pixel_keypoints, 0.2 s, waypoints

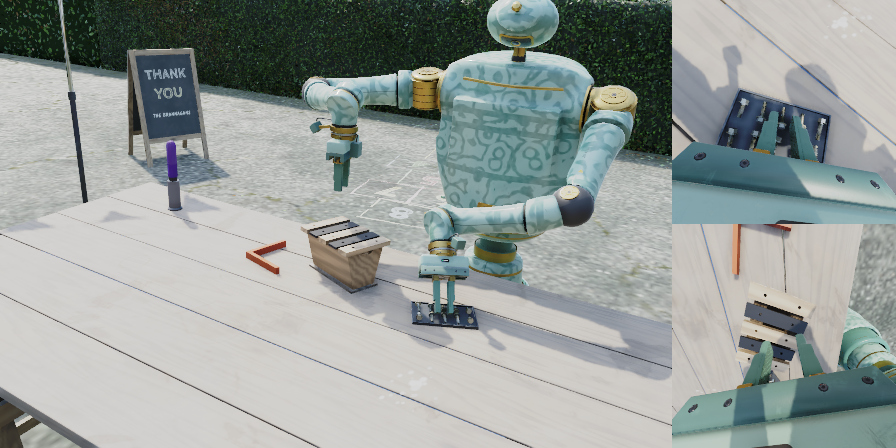R 13 -101 1468, -4 93 38, 36 -34 87, 34. L 247 193 1325, -4 95 -32, -100 -5 0, 18. Base. Camera 692, 4 -93 -38

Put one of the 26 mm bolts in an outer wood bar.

R506370500500443500508435500 L605551501 B500500500
